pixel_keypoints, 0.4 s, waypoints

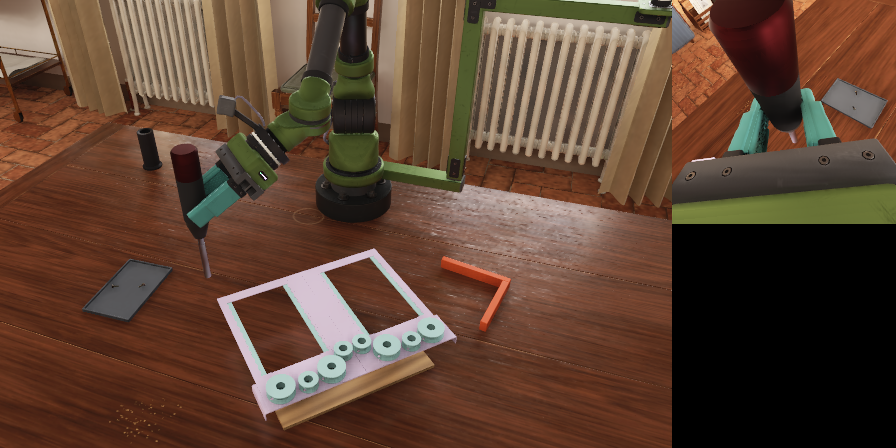R -206 -24 841, -77 64 0, -44 -52 73, 38. Camera 1478, -1 -81 -58

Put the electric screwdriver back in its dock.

R378352582317417619323396610
